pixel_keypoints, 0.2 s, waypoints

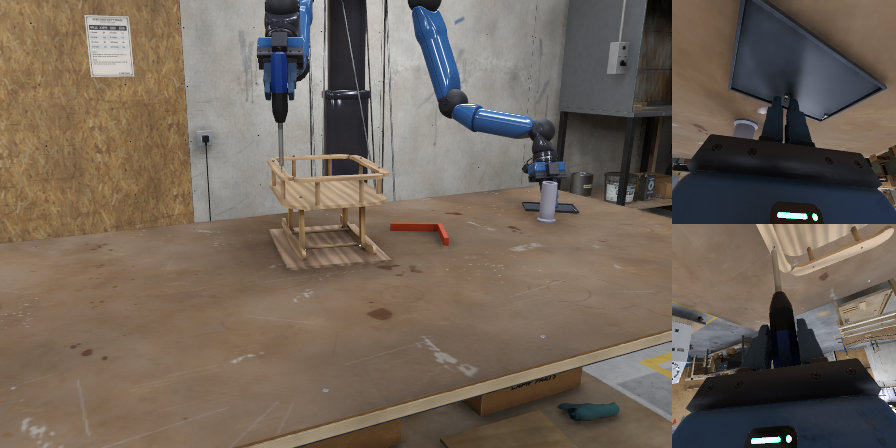R -115 -270 1169, 1 92 -39, 100 0 2, 36. L 626 -57 1670, 6 98 -17, 99 -4 12, 10. Base. Camera 406, 0 -96 -26

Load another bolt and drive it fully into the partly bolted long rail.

R446232501438302501449302500 L707411500 B500500500
